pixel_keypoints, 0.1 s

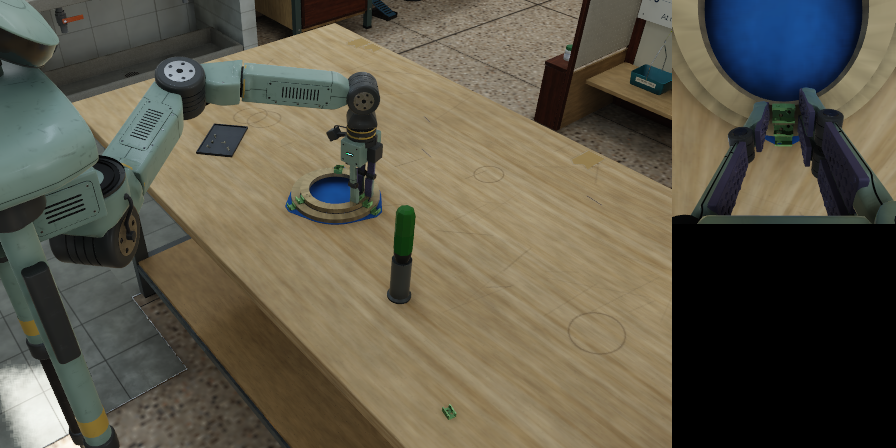R 54 -75 1515, 0 78 62, 58 -50 64, 27. Base. Camera 927, 0 -78 -62

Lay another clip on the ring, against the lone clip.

R524379497517456496529440499 B500500500
